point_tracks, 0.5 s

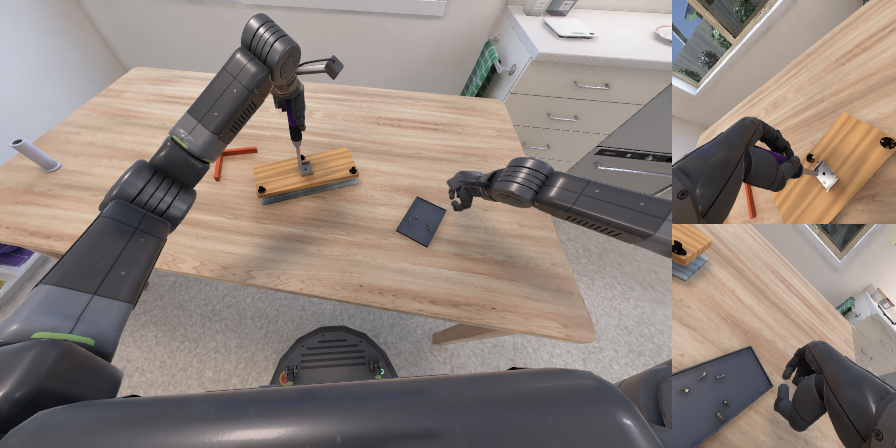R 322 -59 626, -1 53 85, 7 -84 53, 1, tips 17 36 106, 18 59 108, 7 44 74, -10 40 66, -21 39 60. L -99 -255 582, -5 55 83, 2 84 -55, 3, tips 29 -39 120, 23 -54 124, 6 -60 124, -11 -42 56, -22 -41 51. Base. Head -3 53. Camera 555, 0 -53 -85
0: (474.2, 170.1, 0.525)
1: (452.1, 204.7, 0.621)
2: (450.5, 198.8, 0.632)
3: (0.017, 0.036, 0.106)
4: (0.018, 0.059, 0.108)
5: (0.007, 0.044, 0.074)
6: (-0.010, 0.040, 0.066)
7: (-0.021, 0.039, 0.060)
10: (291.4, 72.1, 0.482)
11: (296.3, 126.4, 0.575)
12: (297.0, 121.0, 0.588)
13: (0.029, -0.039, 0.120)
14: (0.023, -0.054, 0.124)
15: (0.006, -0.060, 0.124)
16: (-0.011, -0.042, 0.056)
17: (-0.022, -0.041, 0.051)
base: (0.000, 0.000, 0.000)
head: (-0.059, 0.922)

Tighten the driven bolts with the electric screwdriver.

0: (474.0, 169.8, 0.526)
1: (451.9, 204.5, 0.622)
2: (450.3, 198.6, 0.633)
3: (0.017, 0.035, 0.106)
5: (0.006, 0.044, 0.074)
10: (291.0, 74.9, 0.487)
11: (295.1, 128.6, 0.579)
12: (295.7, 124.2, 0.591)
13: (0.019, -0.054, 0.115)
14: (0.021, -0.045, 0.120)
15: (0.006, -0.046, 0.118)
16: (-0.010, -0.042, 0.056)
17: (-0.021, -0.041, 0.051)
